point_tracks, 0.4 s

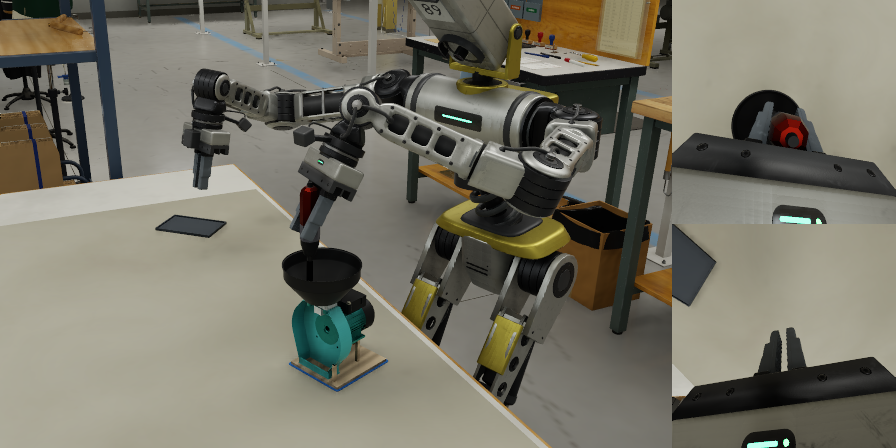R -289 -88 1612, -16 96 24, 67 28 -69, 9. L -51 7 1193, -44 89 12, -46 -33 82, 30. Base. Camera 724, 1 -93 -38
0: (206.0, 126.4, 1.583)
1: (195.9, 180.3, 1.622)
2: (203.3, 183.6, 1.602)
10: (335.8, 158.7, 1.179)
11: (296.0, 222.0, 1.213)
12: (309.4, 232.6, 1.172)
base: (0.000, 0.000, 0.000)

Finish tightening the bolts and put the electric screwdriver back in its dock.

0: (205.8, 126.5, 1.583)
1: (195.6, 180.4, 1.622)
2: (203.2, 183.8, 1.602)
10: (335.4, 161.4, 1.180)
11: (299.8, 227.7, 1.203)
12: (305.2, 232.1, 1.186)
